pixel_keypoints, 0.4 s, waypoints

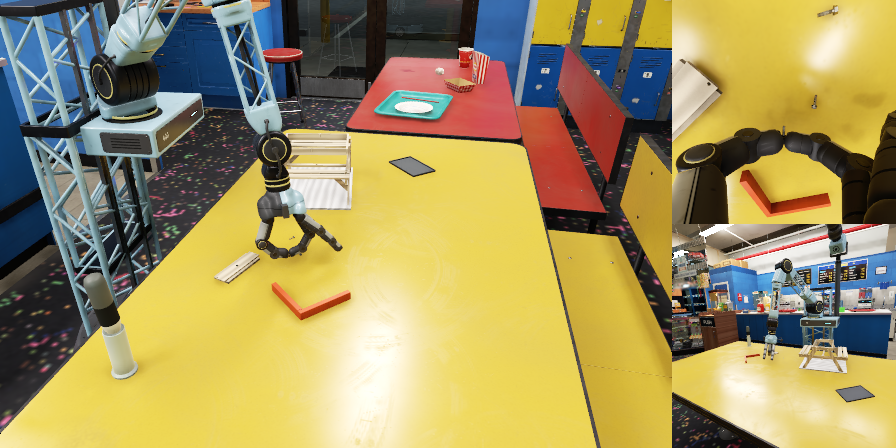R -117 78 1292, 11 93 36, 96 -20 22, 0, tips 0 -13 158, 30 118 163, 0 10 160, -30 119 161. Base. Camera 729, -1 -87 -49

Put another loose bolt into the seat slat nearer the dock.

R441470502448538502455535502t500501499i500500500m500498499r500494505 B500500500
